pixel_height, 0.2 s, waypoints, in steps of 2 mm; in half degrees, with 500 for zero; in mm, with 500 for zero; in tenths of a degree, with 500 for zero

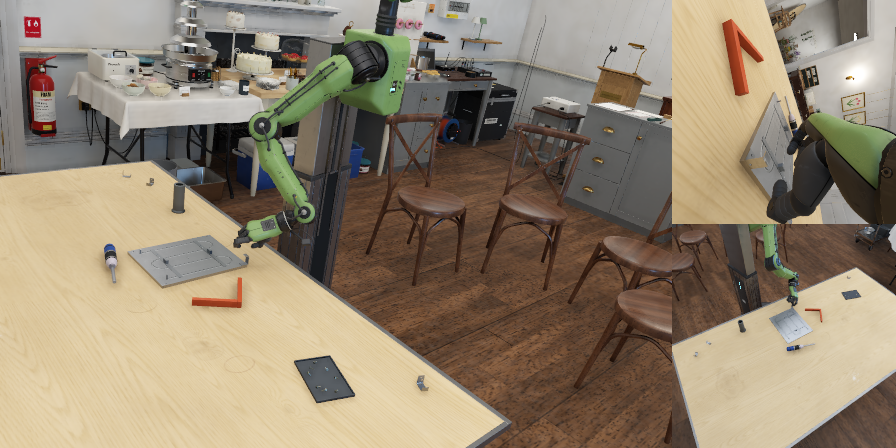R -158 841 1640, -53 77 36, -74 -20 -64, 25, tips 17 19 106, 16 74 108, 6 43 74, -10 40 66. Base. Camera 1657, 6 40 91, 99 -15 0

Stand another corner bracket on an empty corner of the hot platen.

R243243413499499502501t500500501i500500500m500500500r500500500 B500500500
